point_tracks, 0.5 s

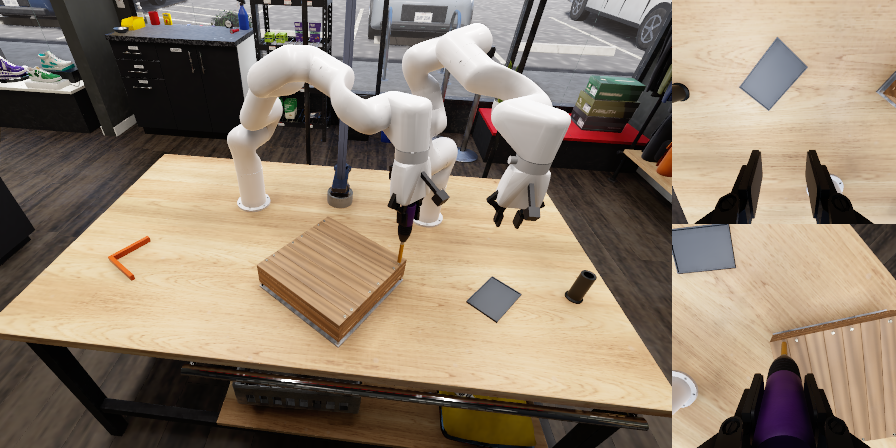R 183 -27 896, 6 84 54, -80 37 -48, 36. L 448 -16 915, -3 78 63, -99 -9 7, 40. Camera 807, 3 -78 -63
0: (409.7, 169.0, 0.830)
1: (414.9, 208.6, 0.909)
2: (399.4, 216.5, 0.882)
10: (524.7, 177.0, 0.840)
11: (495.9, 215.7, 0.917)
12: (519.7, 217.7, 0.913)

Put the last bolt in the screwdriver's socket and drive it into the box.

0: (408.8, 172.8, 0.839)
1: (408.9, 214.2, 0.909)
2: (403.4, 217.0, 0.900)
10: (524.7, 177.0, 0.840)
11: (495.9, 215.7, 0.917)
12: (519.7, 217.8, 0.913)
